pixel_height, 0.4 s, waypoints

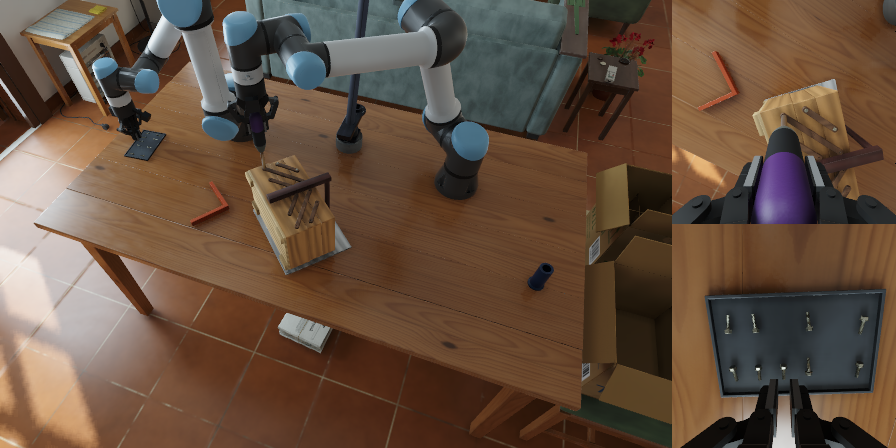R -745 1126 1271, 0 100 0, -28 0 -96, 10. L -212 803 945, 0 100 0, 98 0 18, 35. Camera 1169, 0 80 60, 100 0 0

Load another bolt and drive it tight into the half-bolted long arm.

R136135030 L256124364500500500490
